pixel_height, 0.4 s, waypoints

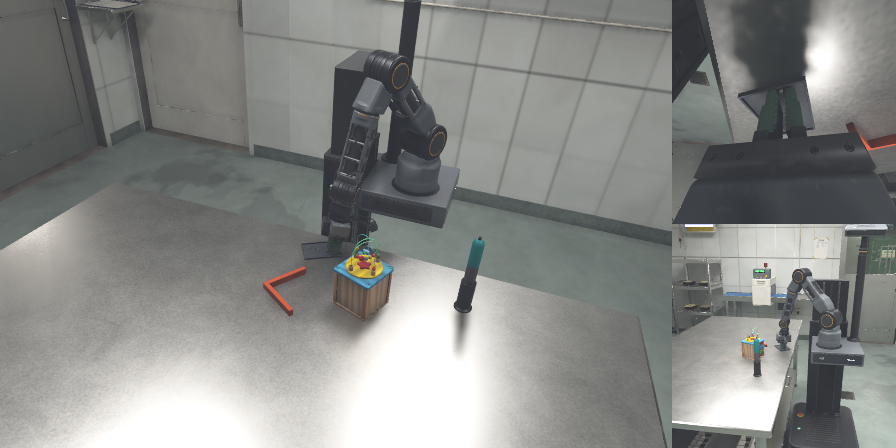R 36 851 1196, -13 99 -1, 9 0 -100, 8. Base. Camera 872, 3 54 84, 100 -5 0

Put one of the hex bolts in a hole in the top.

R333245020500500500492
